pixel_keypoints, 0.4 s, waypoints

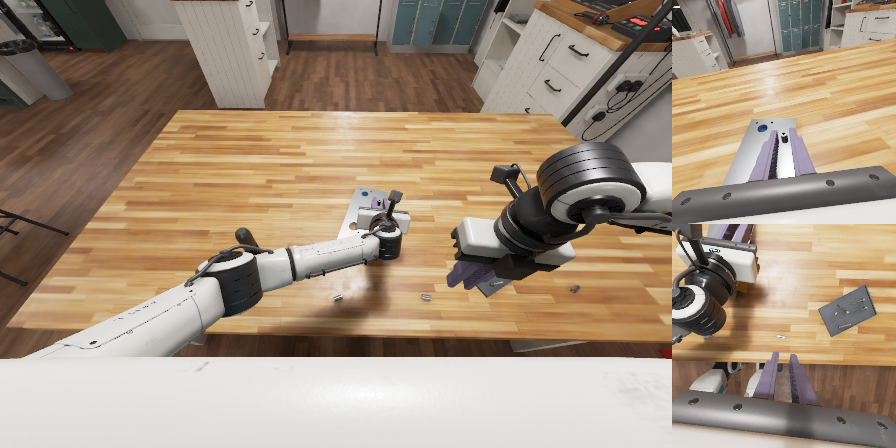R 239 108 429, 0 57 82, 99 12 -8, 20. L 137 -68 705, 12 -42 90, 99 11 -8, 20. Base. Head 0 55. Camera 575, 0 -57 -82

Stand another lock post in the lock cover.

R660539500612581500633585500 L542434301546429344531427345 B500500500
